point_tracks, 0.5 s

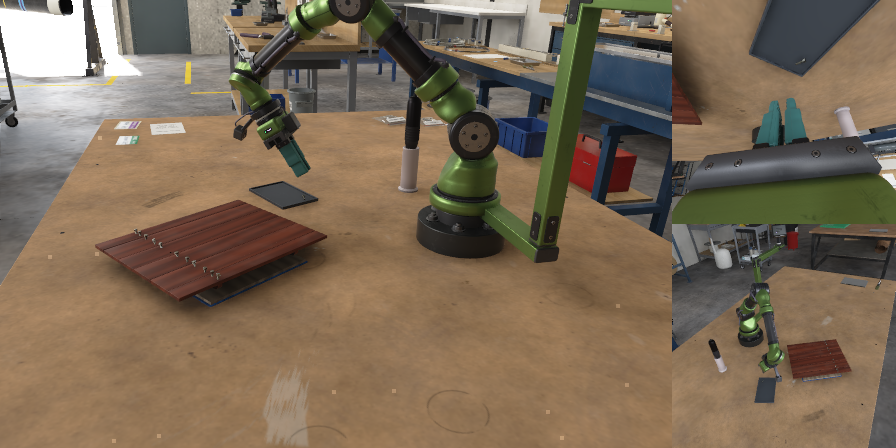R -75 -120 1213, 51 83 24, 19 -38 91, 10. Camera 459, 2 -92 -40
0: (270.8, 119.2, 1.184)
1: (298.7, 169.5, 1.199)
2: (302.1, 165.5, 1.226)

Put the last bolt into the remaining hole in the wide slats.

0: (284.5, 126.1, 1.267)
1: (295.6, 175.6, 1.238)
2: (307.4, 173.5, 1.254)
